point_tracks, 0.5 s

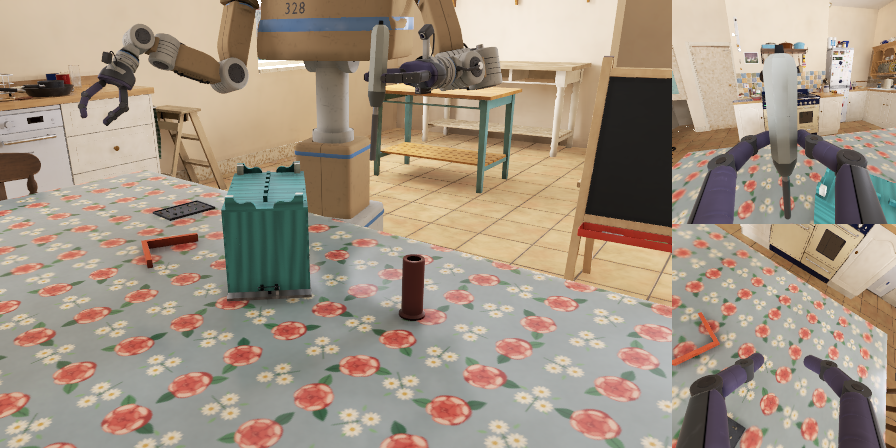R -589 -265 1365, -34 90 -29, -94 -31 16, 45, tips 0 -31 146, 0 31 146. L 75 -254 964, -75 22 -62, -66 -24 72, 23, tips 0 20 145, 0 -19 146. Base. Camera 494, -1 -94 -33
0: (117.4, 75.2, 1.399)
1: (106.9, 118.9, 1.359)
2: (83.7, 111.6, 1.370)
3: (0.000, -0.031, 0.146)
4: (0.000, 0.031, 0.146)
10: (423.6, 72.8, 1.038)
11: (369.7, 75.8, 0.979)
12: (387.2, 77.1, 0.949)
13: (0.000, 0.020, 0.145)
14: (0.000, -0.019, 0.146)
base: (0.000, 0.000, 0.000)

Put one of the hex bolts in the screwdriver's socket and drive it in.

0: (117.5, 75.2, 1.396)
1: (107.0, 119.1, 1.356)
2: (83.7, 111.6, 1.366)
4: (0.000, 0.030, 0.146)
10: (424.6, 73.7, 1.035)
11: (373.6, 77.1, 0.971)
12: (385.0, 78.0, 0.951)
13: (0.000, -0.006, 0.133)
14: (0.000, 0.020, 0.124)
base: (0.017, 0.026, -0.117)
